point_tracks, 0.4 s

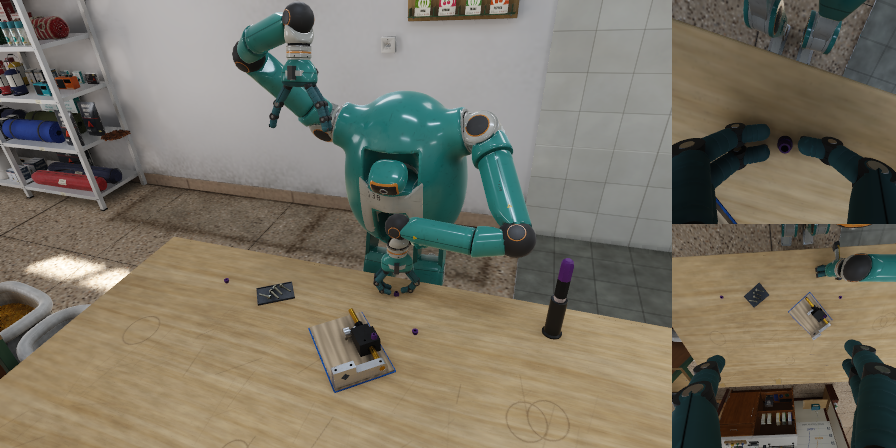R -89 -245 1096, -1 95 31, 92 13 -37, 126, tips 0 -75 146, 12 74 147, -12 74 147. L 180 205 1349, 5 84 54, 99 3 -14, 26, tips 0 22 129, 12 -21 131, -12 -21 130. Base. Camera 906, -9 -84 -53
0: (298.0, 70.7, 1.059)
1: (272.6, 121.1, 1.123)
2: (325.9, 124.1, 1.069)
3: (0.000, -0.075, 0.146)
4: (0.012, 0.074, 0.147)
5: (-0.012, 0.074, 0.147)
10: (396.0, 259.2, 1.285)
11: (402.8, 291.6, 1.346)
12: (387.2, 290.7, 1.352)
13: (0.000, 0.022, 0.129)
14: (0.012, -0.021, 0.131)
15: (-0.012, -0.021, 0.130)
base: (0.000, 0.000, 0.000)

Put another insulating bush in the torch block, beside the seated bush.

0: (298.1, 70.7, 1.059)
1: (272.7, 121.1, 1.123)
2: (326.0, 124.1, 1.069)
10: (396.1, 259.7, 1.285)
11: (401.2, 291.9, 1.347)
12: (388.9, 291.2, 1.352)
13: (0.000, 0.016, 0.129)
14: (0.012, -0.016, 0.131)
15: (-0.012, -0.016, 0.130)
